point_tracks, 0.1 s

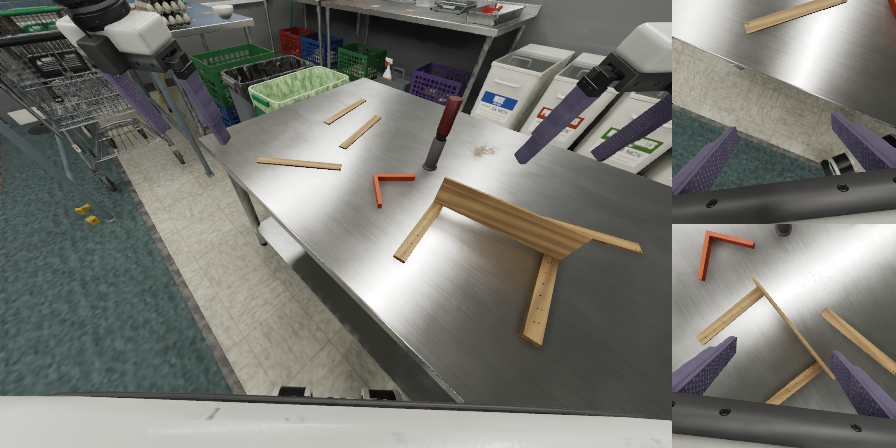R 382 -119 374, -2 46 89, 100 -5 5, 128. L -272 -176 420, 6 47 88, 96 22 -18, 128. Base. Head 2 51. Camera 473, 0 -63 -78
0: (656.6, 77.1, 0.268)
1: (521.1, 153.2, 0.371)
2: (605.4, 150.3, 0.377)
10: (135.6, 57.6, 0.314)
11: (224.0, 135.2, 0.406)
12: (157.7, 123.7, 0.433)
base: (0.000, 0.000, 0.000)
head: (0.030, 0.887)

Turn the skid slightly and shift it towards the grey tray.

0: (626.8, 72.2, 0.278)
1: (503.8, 148.7, 0.380)
2: (584.2, 143.2, 0.390)
10: (113.6, 60.7, 0.306)
11: (209.4, 137.9, 0.401)
12: (140.2, 127.9, 0.424)
base: (0.000, 0.000, -0.015)
